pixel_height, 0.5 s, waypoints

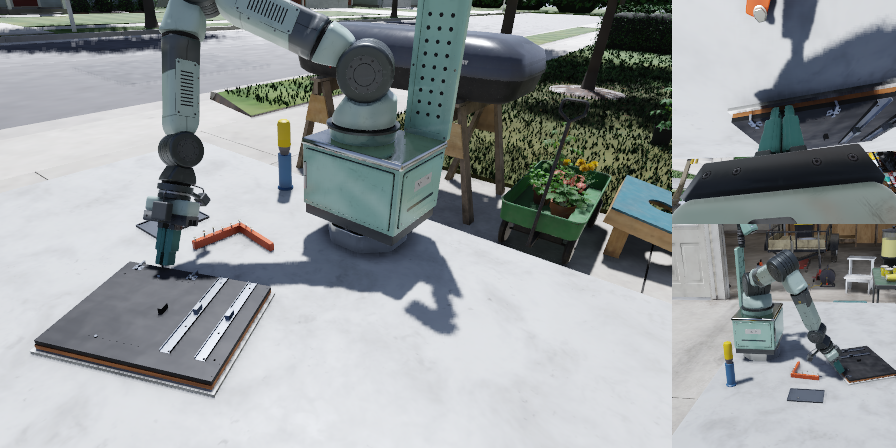R -332 489 721, -11 87 -48, 97 0 -23, 6. Camera 527, 1 48 88, 100 -3 0

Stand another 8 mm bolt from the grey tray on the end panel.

R165259035500500500497
